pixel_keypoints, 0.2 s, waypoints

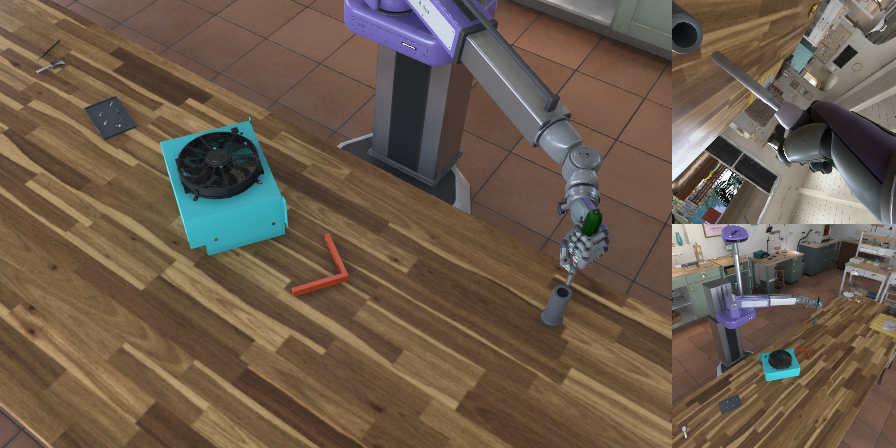R 432 77 1345, -72 60 -35, 69 60 -40, 0, tips 35 63 103, 19 32 75, 6 29 74, -8 26 69, -19 29 64. Base. Camera 1344, 0 -63 -77

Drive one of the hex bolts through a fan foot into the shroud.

R764496490720552499728561498t499502499i500499498m500501500r500500500l500501491
